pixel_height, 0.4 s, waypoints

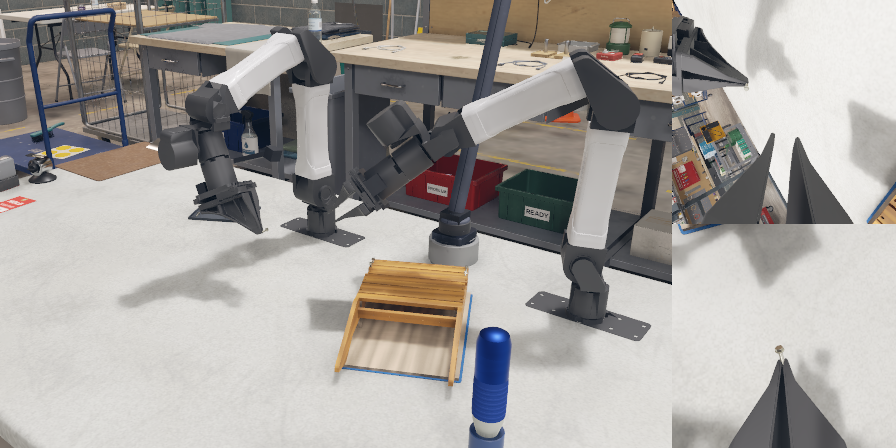R -150 496 1188, 29 88 -36, -40 -23 -89, 1. L -9 466 1171, -81 59 -4, 57 76 -31, 16. Camera 618, -1 38 92, 100 2 0

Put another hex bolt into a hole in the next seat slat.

R297223136494473494499 L335213152500500501500
